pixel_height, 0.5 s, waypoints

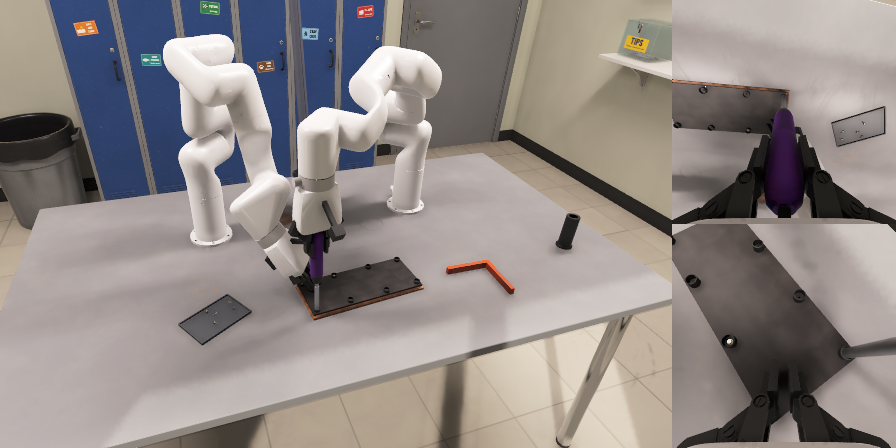R -49 772 941, 61 78 -12, -20 0 -98, 10. L -31 600 863, 0 100 -1, -88 0 -48, 30. Camera 816, 1 54 84, 100 -2 0

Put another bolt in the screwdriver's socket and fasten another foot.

R310281040500500500500 L316230250500500500470
